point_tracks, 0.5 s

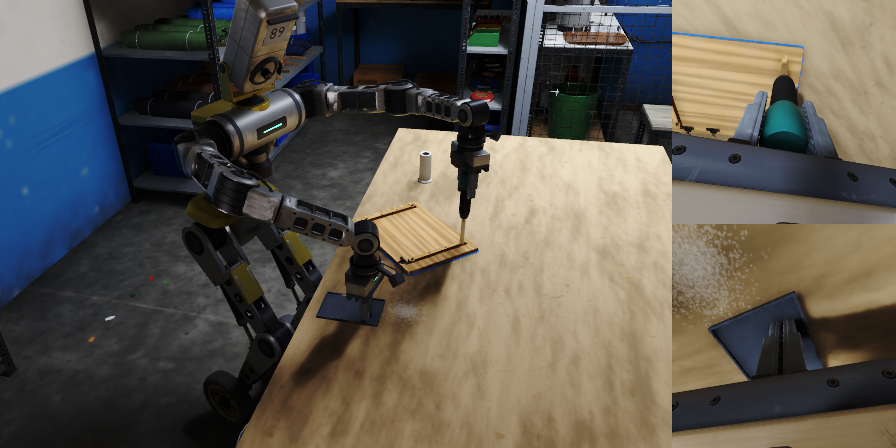R 71 208 1356, 4 86 51, -43 47 -77, 2. L 338 -87 1510, 3 86 51, 34 47 -81, 36. Base. Camera 888, -4 -86 -51
0: (364.6, 270.3, 1.295)
1: (367.2, 309.8, 1.365)
2: (363.6, 315.4, 1.348)
10: (469.5, 146.3, 1.449)
11: (471.2, 193.9, 1.487)
12: (460.0, 184.8, 1.533)
base: (0.000, 0.000, 0.000)

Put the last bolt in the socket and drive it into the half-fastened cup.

0: (365.0, 268.7, 1.294)
1: (367.4, 308.5, 1.363)
2: (364.0, 313.6, 1.347)
10: (469.7, 148.5, 1.452)
11: (470.1, 195.1, 1.495)
12: (460.8, 187.6, 1.532)
